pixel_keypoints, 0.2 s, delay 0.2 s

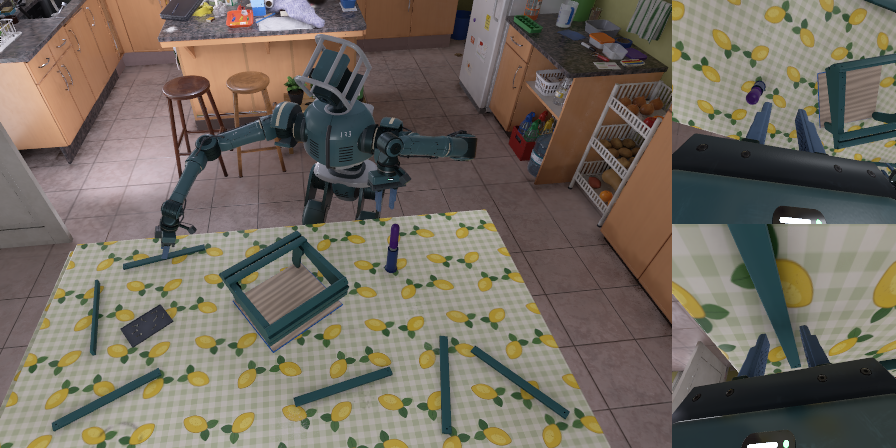R -666 105 1698, -35 75 56, 32 65 -69, 44. L 156 -58 1395, -1 84 55, -95 16 -26, 34. Base. Camera 1283, -2 -72 -70

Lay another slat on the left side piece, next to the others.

R332510509327541500327547516 L550421500
